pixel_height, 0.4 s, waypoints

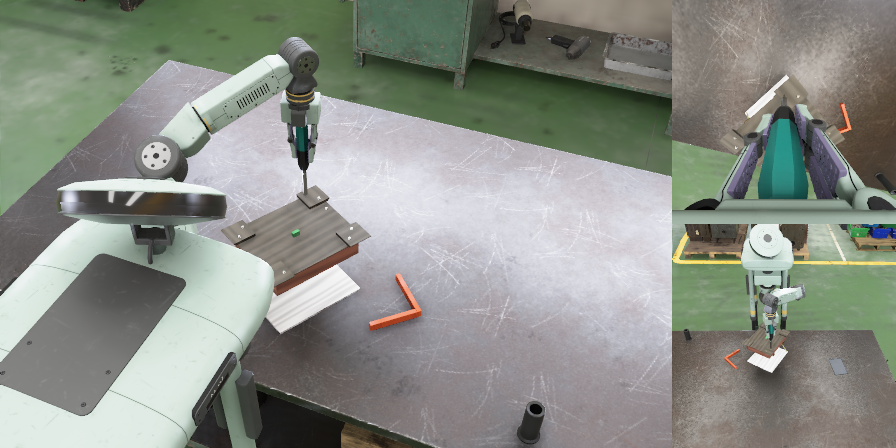R -91 1108 1418, 0 100 -1, 99 0 -10, 27. Base. Camera 1448, -1 69 73, 100 1 0

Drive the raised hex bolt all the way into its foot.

R302149340500471500473 B500500500
